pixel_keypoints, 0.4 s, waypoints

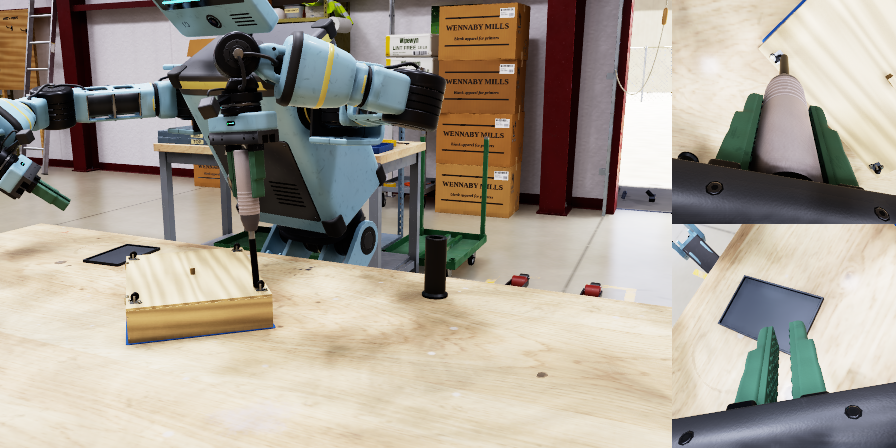R -575 -45 1420, 74 55 39, 23 34 -91, 11. L -140 -55 1082, 7 98 17, -78 -5 63, 33. Base. Camera 1168, -1 -97 -22

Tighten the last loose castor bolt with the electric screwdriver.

R175417500 L405336500408448491417449510 B500500500
